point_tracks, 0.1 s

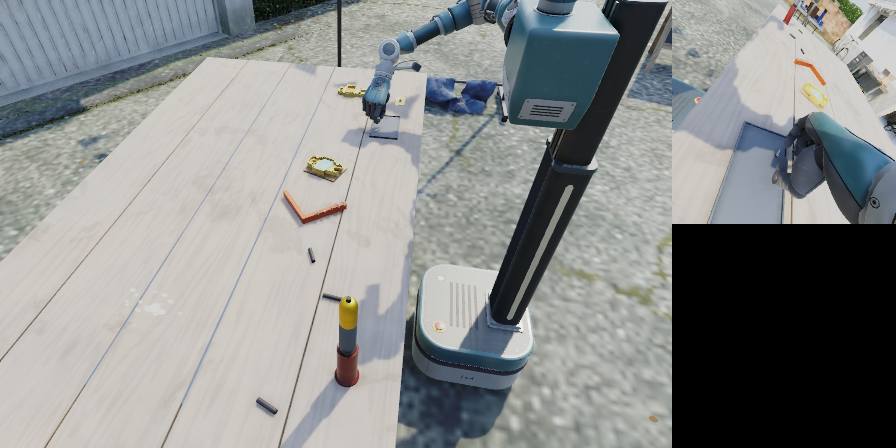R 145 -346 1454, 1 76 64, -41 59 -69, 7, tips 17 31 106, 18 62 108, 6 44 74, -10 40 66, -21 39 60. Base. Camera 1538, -1 -73 -69
0: (380.2, 86.3, 1.377)
1: (379.3, 119.0, 1.463)
2: (376.6, 122.4, 1.445)
3: (0.017, 0.031, 0.106)
4: (0.018, 0.062, 0.108)
5: (0.006, 0.044, 0.074)
6: (-0.010, 0.040, 0.066)
7: (-0.021, 0.039, 0.060)
base: (0.000, 0.000, 0.000)

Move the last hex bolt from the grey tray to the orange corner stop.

0: (378.3, 86.9, 1.373)
1: (377.9, 119.6, 1.459)
2: (376.8, 122.4, 1.445)
3: (0.018, 0.040, 0.102)
4: (0.020, 0.052, 0.103)
5: (0.006, 0.044, 0.071)
6: (-0.010, 0.040, 0.063)
7: (-0.021, 0.039, 0.058)
